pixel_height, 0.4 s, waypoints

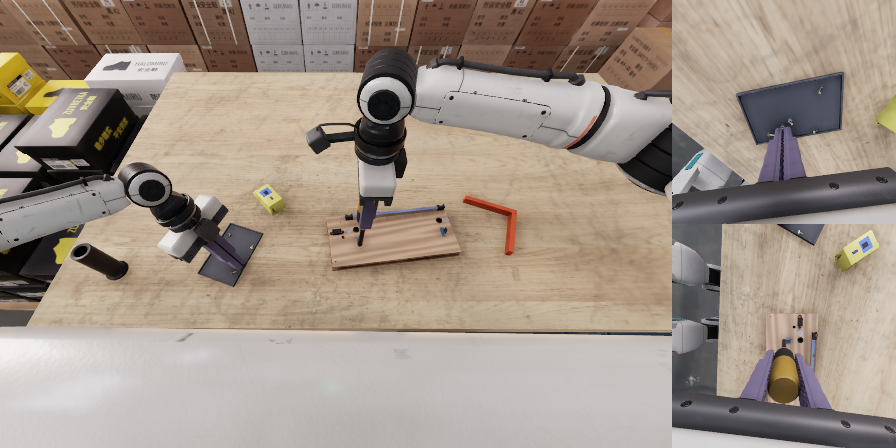R 57 433 286, 0 100 0, 1 0 100, 34. L -234 576 245, 28 95 -12, 38 0 93, 2. Base. Camera 594, 0 85 52, 100 0 0

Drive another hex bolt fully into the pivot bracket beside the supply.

R364213162500500500490 L236261017500500500501 B500500500
